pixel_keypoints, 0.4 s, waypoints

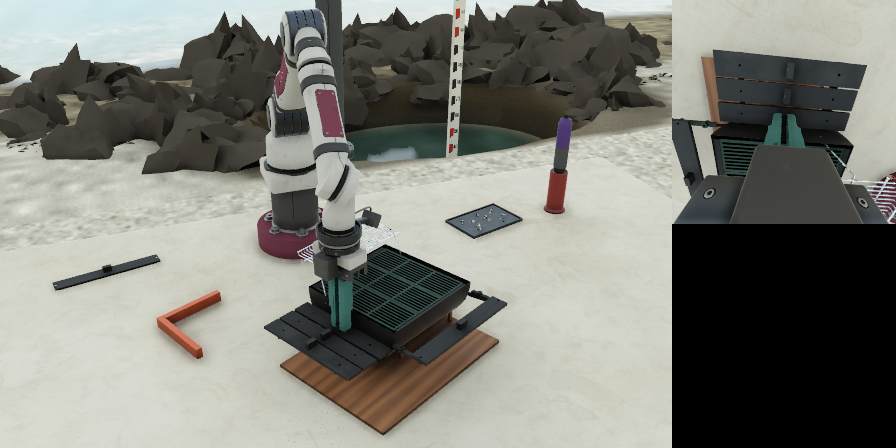R 8 155 1153, 2 88 47, -71 -32 63, 7. Camera 773, -3 -88 -47

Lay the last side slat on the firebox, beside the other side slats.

R502547501508647503499639499
